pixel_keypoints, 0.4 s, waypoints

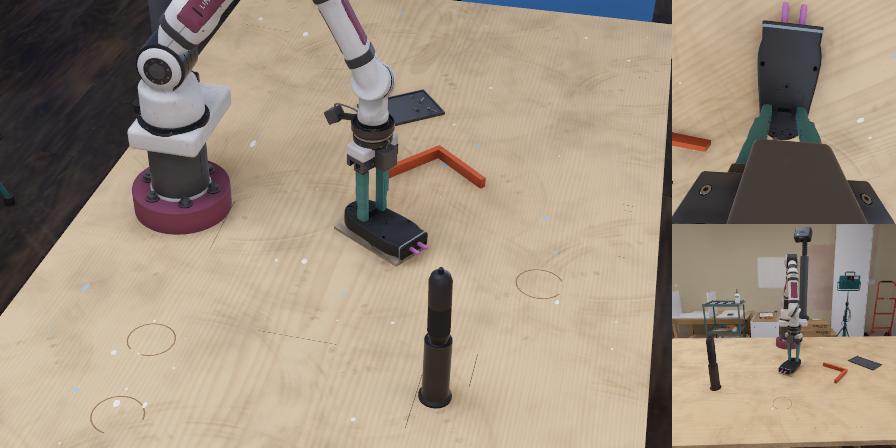R 60 -27 1871, 1 80 61, -72 43 -55, 32. Camera 1160, -1 -80 -60

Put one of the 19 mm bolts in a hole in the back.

R535377496545458496525476498
